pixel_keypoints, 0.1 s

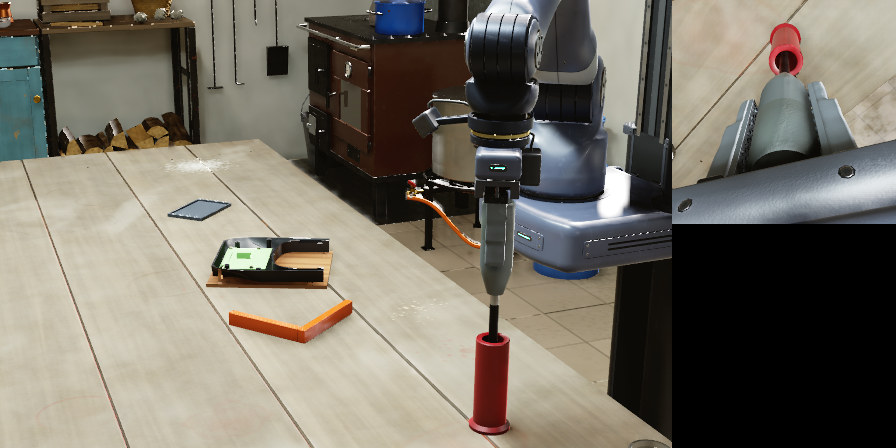R 178 27 1174, 1 95 30, 17 -30 94, 37. Base. Camera 604, -1 -95 -30

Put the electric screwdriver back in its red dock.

R661416507656582511658560503 B500500500
